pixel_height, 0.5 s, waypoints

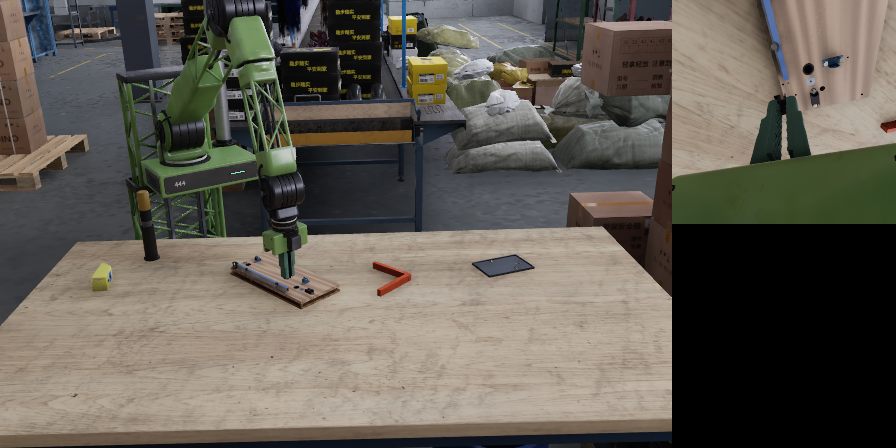R -150 774 1598, 0 100 0, 72 0 69, 9. Base. Camera 845, -1 37 93, 100 3 0

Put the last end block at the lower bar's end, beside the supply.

R289282056500500500498 B500500500
